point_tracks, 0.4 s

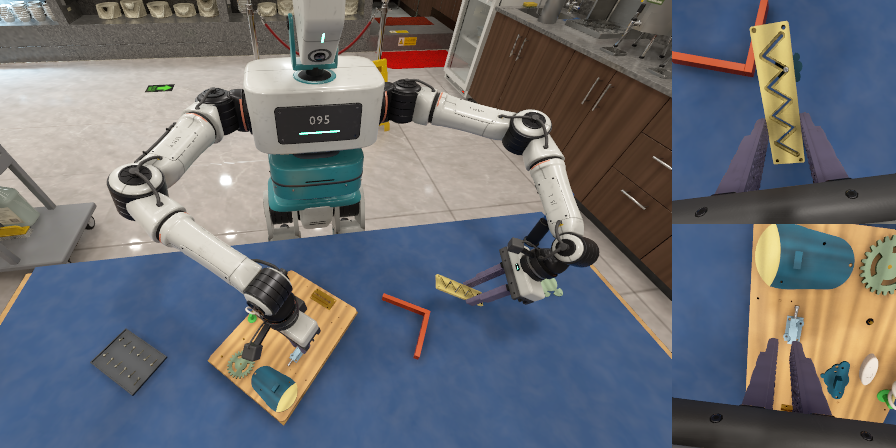R -81 275 690, 11 64 76, -82 -37 43, 15. L 354 180 790, -47 49 73, 11 -79 60, 38. Base. Camera 768, 2 -68 -73
0: (287.5, 322.7, 0.599)
1: (305.6, 347.0, 0.683)
2: (293.9, 338.7, 0.698)
10: (511.3, 274.8, 0.702)
11: (468.4, 281.6, 0.807)
12: (472.0, 302.1, 0.772)
base: (0.000, 0.000, 0.000)

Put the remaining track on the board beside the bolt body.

0: (276.0, 318.5, 0.588)
1: (327.0, 337.3, 0.641)
2: (307.4, 320.6, 0.695)
10: (488.0, 282.2, 0.696)
11: (437.2, 291.2, 0.765)
12: (441.0, 307.2, 0.728)
